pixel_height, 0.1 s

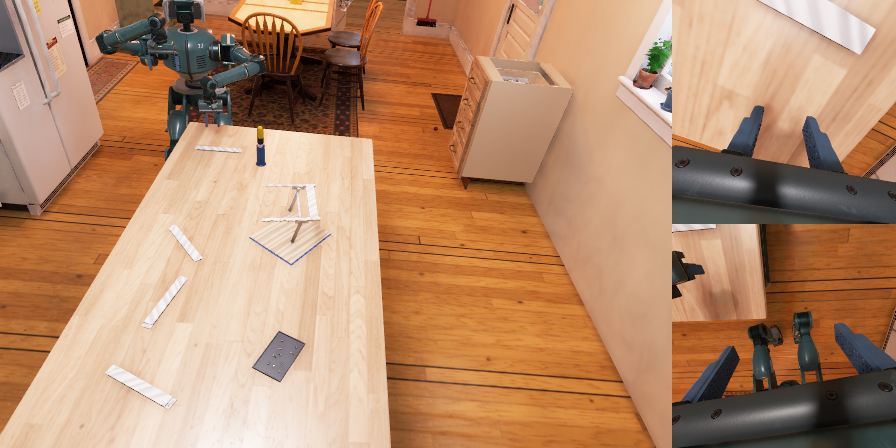R -742 867 2098, 0 100 0, -99 0 -16, 110. L -520 1103 2018, 0 100 0, -98 0 -19, 46. Base. Camera 1180, 6 64 76, 100 -9 0

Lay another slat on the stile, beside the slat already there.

R163067313500500500500 L212123078500500500500 B501476541
